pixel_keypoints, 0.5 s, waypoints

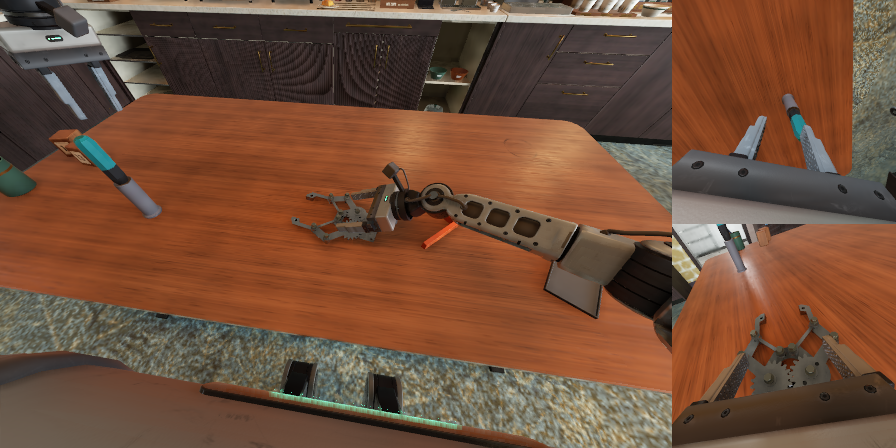R 34 -33 568, -82 6 57, 36 -73 58, 103. L -458 -224 429, -8 67 74, -58 57 -58, 48. Base. Head 8 52. Camera 1243, 0 -61 -79

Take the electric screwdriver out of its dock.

L145214453199348482243327472 B500500500 E500500
